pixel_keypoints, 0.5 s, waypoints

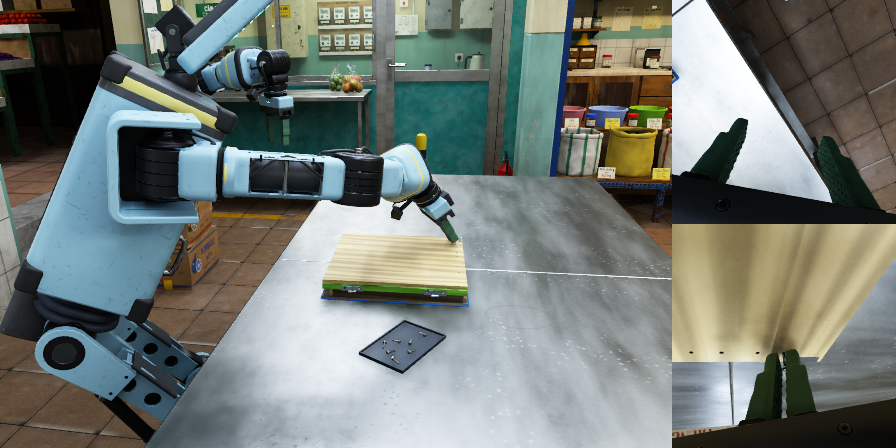R 288 30 1369, 54 74 40, -23 -32 92, 6. L -164 -241 1561, 2 94 34, -59 -26 77, 66. Base. Camera 563, -3 -94 -34

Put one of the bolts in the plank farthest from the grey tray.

R591464501615520503613516498
